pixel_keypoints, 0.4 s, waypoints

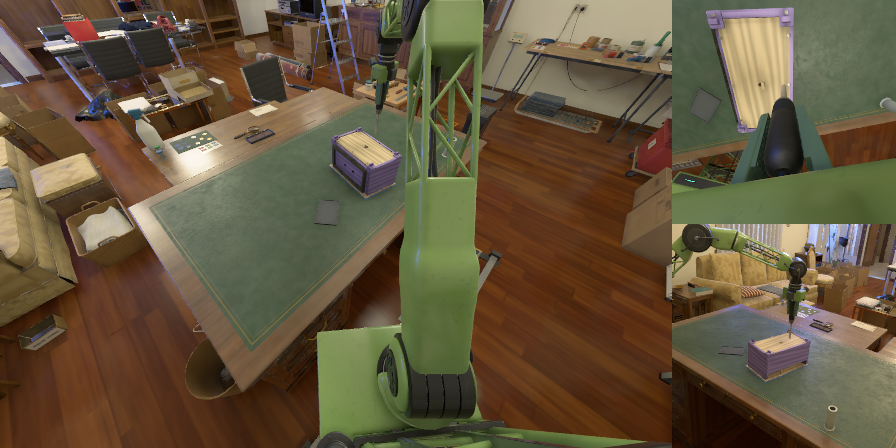R 186 -511 945, 0 64 77, 68 -56 47, 30. Base. Head -5 50. Camera 737, 0 -64 -77

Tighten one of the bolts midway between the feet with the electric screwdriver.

R547274503539325506544320500
